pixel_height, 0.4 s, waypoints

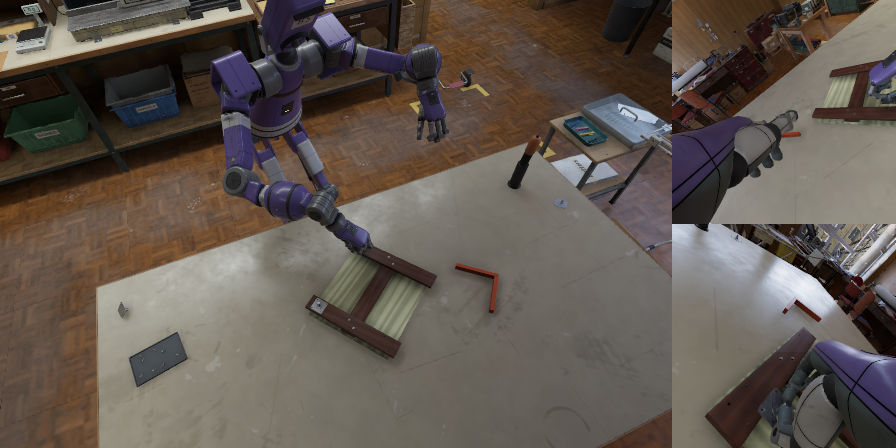R 15 1059 710, 1 100 -3, 95 -2 -32, 0, tips 18 37 106, 18 57 108, 6 45 63, -10 43 56. L 244 826 989, 0 100 1, -30 -1 96, 0, tips 65 -96 80, 23 -81 105, 5 -84 111, -13 -79 106. Base. Camera 1119, -4 79 61, 100 5 0

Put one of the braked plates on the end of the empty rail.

R357250054500500500500t500505498i500496498m500500500r500500500 L425133293t500500500i500501499m500500500r499500500
